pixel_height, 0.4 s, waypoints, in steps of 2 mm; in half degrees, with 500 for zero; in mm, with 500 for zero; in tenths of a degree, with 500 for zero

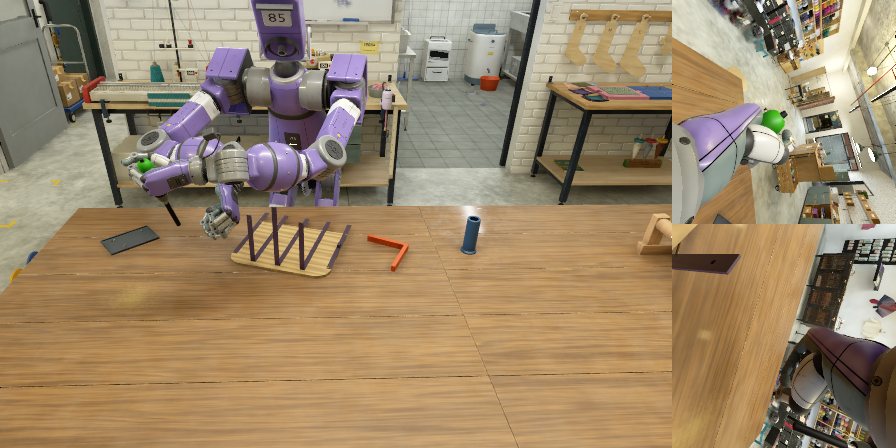R -315 612 985, -67 54 -50, 68 19 -71, 0, tips 17 39 106, 19 51 108, 6 45 63, -10 42 57. L -441 399 941, -87 -16 47, 49 -35 80, 0, tips 35 -65 102, 20 -39 66, 5 -38 66, -10 -35 60. Base. Camera 1547, 1 50 86, 100 -2 0

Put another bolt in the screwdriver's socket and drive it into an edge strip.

R205234469500500500500t500503499i501496497m500499501r500499501 L129161574500500500500t500499499i502492491m500492494r499491494 B500500500
